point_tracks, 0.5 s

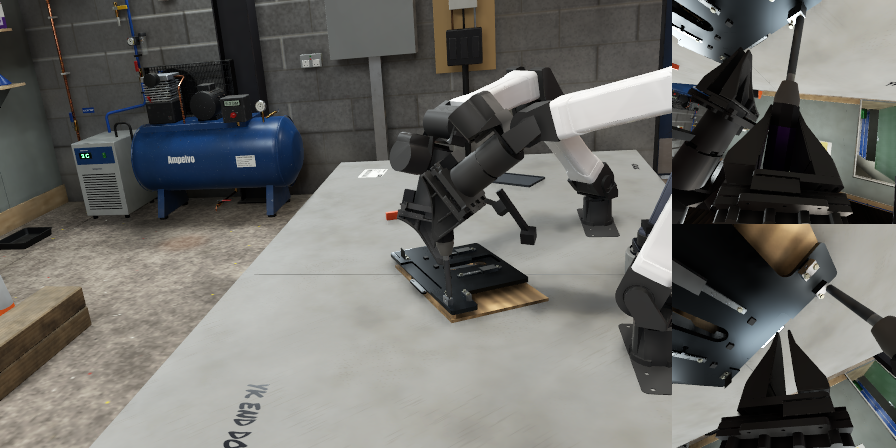R 197 63 1202, -19 98 11, -28 5 -96, 11. L 180 15 1101, -57 52 64, -57 31 -76, 30. Camera 540, -10 -94 -32
0: (454.9, 193.4, 1.189)
1: (442.4, 256.3, 1.217)
2: (440.3, 258.0, 1.187)
10: (492.9, 192.9, 1.025)
11: (434.9, 236.4, 1.082)
12: (447.9, 226.9, 1.120)

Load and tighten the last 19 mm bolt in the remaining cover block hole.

0: (454.8, 193.4, 1.189)
1: (442.5, 256.2, 1.217)
2: (440.3, 257.9, 1.187)
10: (492.9, 193.1, 1.025)
11: (436.3, 235.5, 1.086)
12: (446.6, 228.1, 1.116)
